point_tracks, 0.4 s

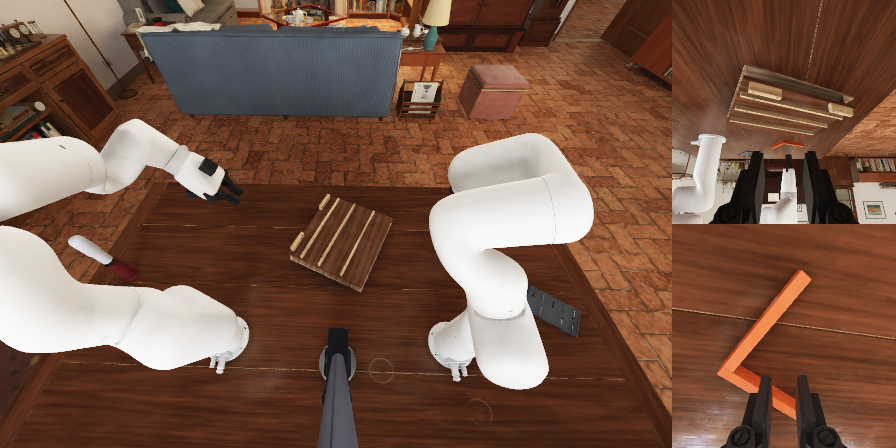R 432 0 874, 5 58 81, 99 -14 3, 18. L -312 -90 744, 64 47 61, 3 -81 59, 30. Camera 799, 0 -59 -81
0: (469.6, 201.1, 0.776)
1: (451.3, 223.8, 0.873)
2: (461.5, 222.3, 0.874)
10: (192.4, 169.3, 0.670)
11: (234.1, 187.2, 0.758)
12: (229.6, 199.3, 0.729)

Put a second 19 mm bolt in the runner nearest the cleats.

0: (502.4, 211.5, 0.757)
1: (479.8, 233.1, 0.855)
2: (491.0, 233.0, 0.853)
